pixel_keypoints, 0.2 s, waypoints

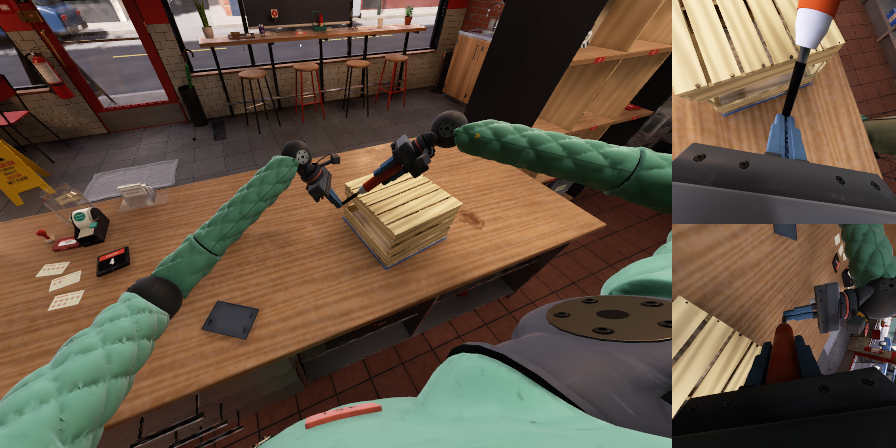R 136 -140 717, -70 46 54, -71 -52 -48, 30. L 7 -69 806, 58 59 56, -8 72 -69, 2. Base. Head -21 46. Camera 1522, 0 -69 -73

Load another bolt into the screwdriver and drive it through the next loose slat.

R580391500548435497540421503 L479430500501469504501466495 B500500500
